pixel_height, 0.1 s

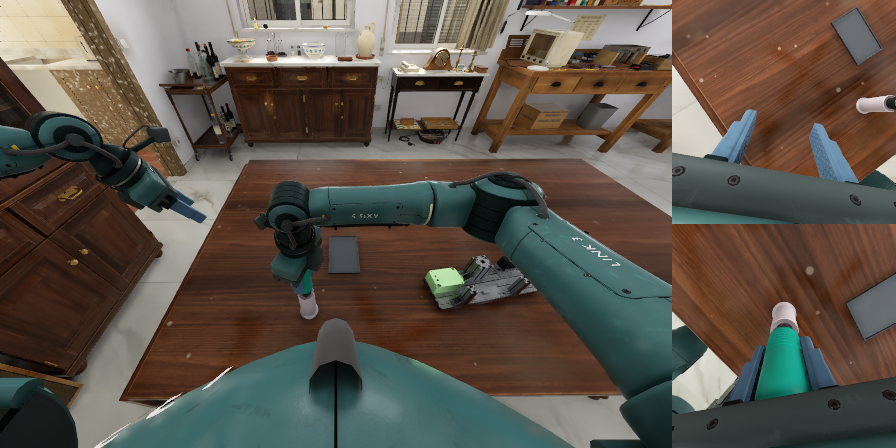R -70 427 256, -1 100 1, 35 -1 94, 36. L -315 324 369, 30 91 30, 71 0 -71, 60. Base. Head 0 45. Camera 583, 0 71 71, 100 0 0

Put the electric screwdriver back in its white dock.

R303280151500500500464 L191208259 B500500500
